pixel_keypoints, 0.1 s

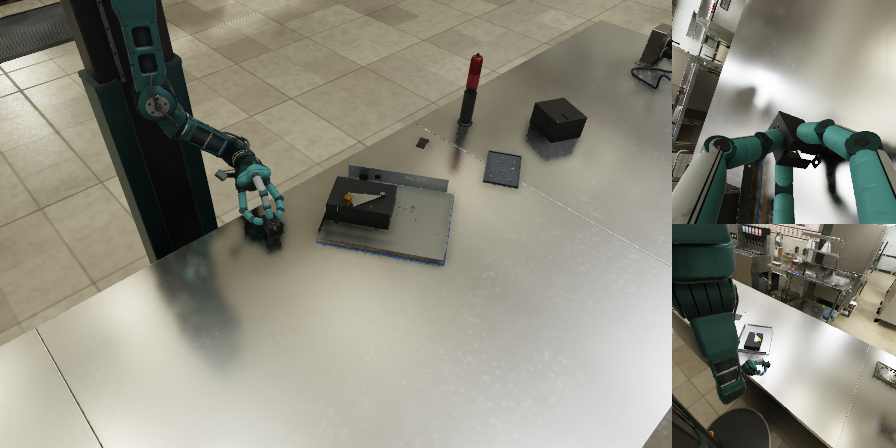R -166 -20 1289, 40 87 -28, -19 38 91, 22, tips 0 -10 151, 20 11 151, -22 13 151. Base. Camera 932, 0 -72 -69

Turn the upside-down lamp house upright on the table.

R415426501433484506431490495t500506497i482489490m519488489 B500500500
